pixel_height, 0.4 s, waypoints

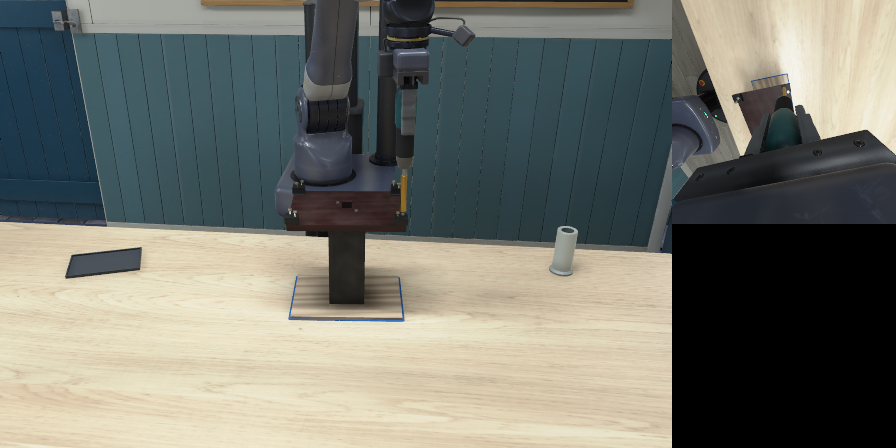R 109 284 968, 1 100 -1, 6 -1 -100, 34. Base. Camera 649, 0 43 90, 100 1 0

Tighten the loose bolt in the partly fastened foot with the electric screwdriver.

R401118375500500500466 B500500500
